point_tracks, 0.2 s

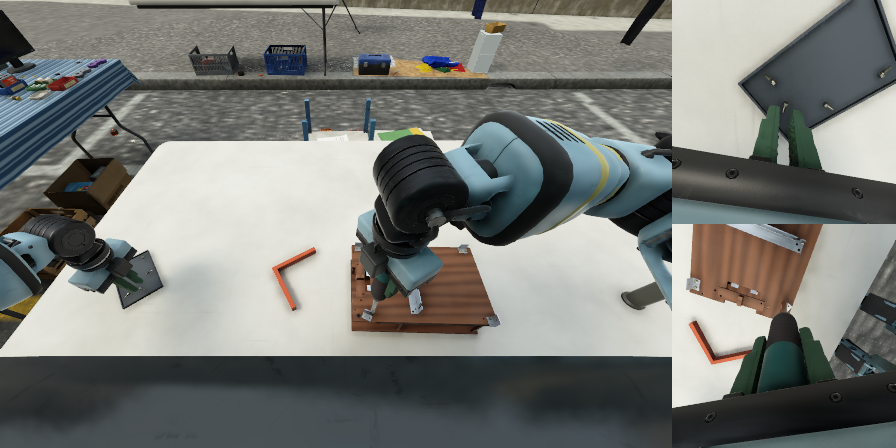R 78 91 393, 1 61 79, 51 68 -53, 33. L -514 152 611, 0 63 78, 15 -77 62, 11. Base. Camera 613, 0 -62 -78
0: (397.0, 236.7, 0.298)
1: (373.1, 266.0, 0.407)
2: (392.9, 291.8, 0.379)
10: (96.5, 258.5, 0.518)
11: (136.8, 277.2, 0.621)
12: (128.5, 288.6, 0.601)
base: (0.000, 0.000, 0.000)

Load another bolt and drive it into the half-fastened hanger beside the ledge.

0: (398.5, 238.9, 0.295)
1: (379.9, 275.6, 0.395)
2: (387.5, 285.5, 0.384)
10: (96.4, 258.5, 0.517)
11: (136.8, 277.2, 0.620)
12: (128.5, 288.6, 0.601)
